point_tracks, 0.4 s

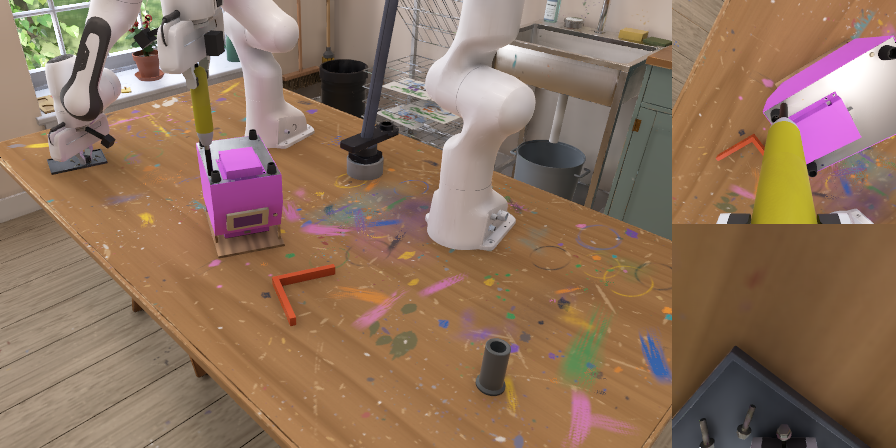R -705 -185 1622, 0 84 54, -32 51 -80, 2. L -254 -270 1058, 1 85 53, 22 -52 83, 34. Camera 735, 0 -84 -54
0: (74.2, 117.1, 1.557)
1: (87.1, 155.7, 1.630)
2: (81.9, 159.0, 1.613)
10: (187.4, 7.7, 0.995)
11: (202.7, 71.6, 1.081)
12: (190.7, 80.6, 1.036)

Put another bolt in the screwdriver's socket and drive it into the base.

0: (71.8, 106.4, 1.537)
1: (85.7, 146.1, 1.609)
2: (79.6, 149.6, 1.589)
10: (187.3, 10.5, 0.997)
11: (199.2, 76.7, 1.069)
12: (194.7, 80.2, 1.052)
